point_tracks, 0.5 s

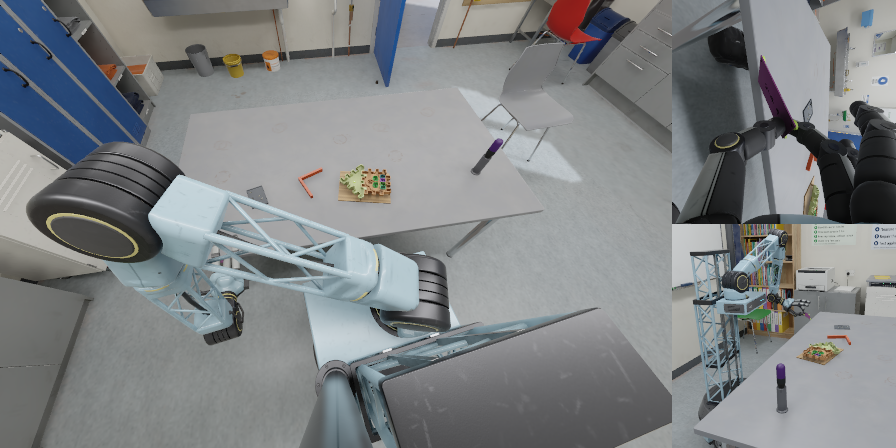R -393 139 850, -30 -51 81, 5 -85 -52, 0, tips 0 -10 174, 30 94 176, 0 7 178, -30 94 176. Base. Camera 884, 0 -48 -88
0: (227.4, 283.4, 0.753)
1: (230.7, 262.2, 0.855)
2: (229.6, 258.1, 0.845)
3: (0.000, -0.010, 0.174)
4: (0.030, 0.094, 0.176)
5: (0.000, 0.007, 0.178)
6: (-0.030, 0.094, 0.176)
base: (0.000, 0.000, 0.000)

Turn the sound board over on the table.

0: (216.0, 292.3, 0.796)
1: (232.7, 263.5, 0.877)
2: (231.2, 261.1, 0.861)
3: (0.000, -0.001, 0.170)
5: (0.000, -0.013, 0.167)
6: (-0.030, 0.095, 0.176)
